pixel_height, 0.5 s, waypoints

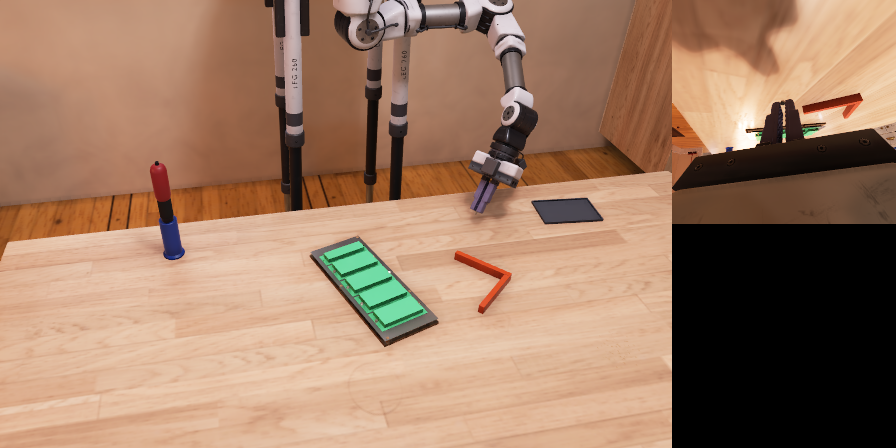R 339 834 1209, -40 81 -43, 75 1 -67, 6. Base. Camera 894, 0 59 81, 100 0 0

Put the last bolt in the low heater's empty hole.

R399222068535520464494
